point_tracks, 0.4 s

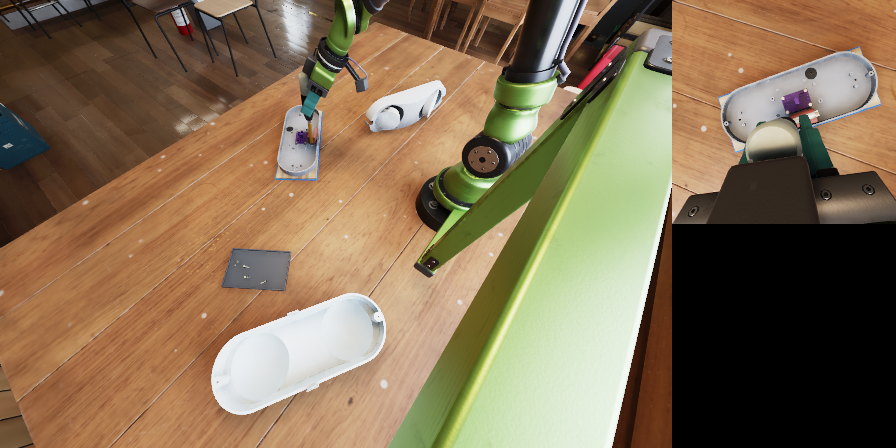R -72 -317 597, -46 34 82, 18 -87 47, 34. Camera 527, 0 -47 -88
0: (327.6, 62.2, 0.499)
1: (305.5, 110.5, 0.585)
2: (310.4, 97.9, 0.610)

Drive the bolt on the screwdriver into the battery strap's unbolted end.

0: (327.9, 62.7, 0.501)
1: (307.4, 106.7, 0.594)
2: (309.1, 102.0, 0.603)
